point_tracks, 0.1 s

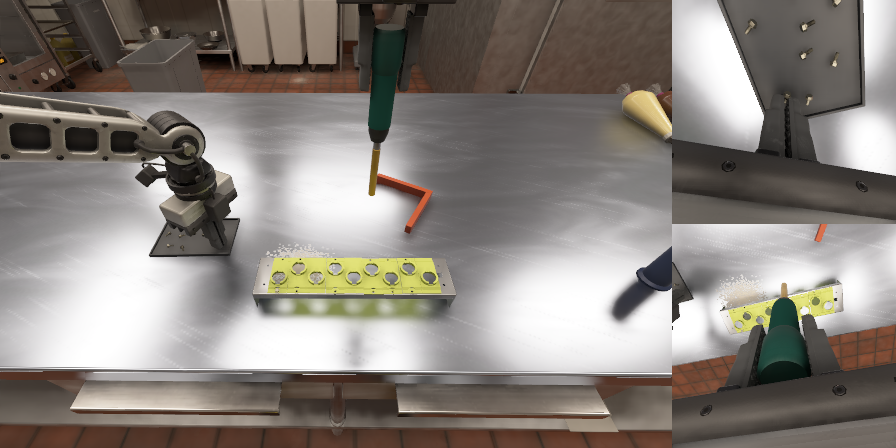R 56 -169 344, 0 70 71, 100 0 0, 34. L -220 30 555, 0 71 71, 46 -63 63, 2. Base. Head 0 45. Camera 433, 0 -71 -71
0: (399.3, -68.3, 0.258)
1: (359.9, 77.0, 0.344)
2: (406.6, 77.0, 0.344)
10: (195.7, 188.4, 0.471)
11: (221.3, 235.2, 0.562)
12: (212.8, 243.1, 0.548)
base: (0.000, 0.000, 0.000)
head: (0.002, 0.784)

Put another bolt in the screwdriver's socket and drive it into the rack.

0: (399.7, -70.0, 0.257)
1: (364.0, 76.2, 0.343)
2: (402.7, 76.3, 0.343)
10: (192.6, 181.8, 0.460)
11: (222.4, 229.5, 0.553)
12: (212.5, 238.1, 0.539)
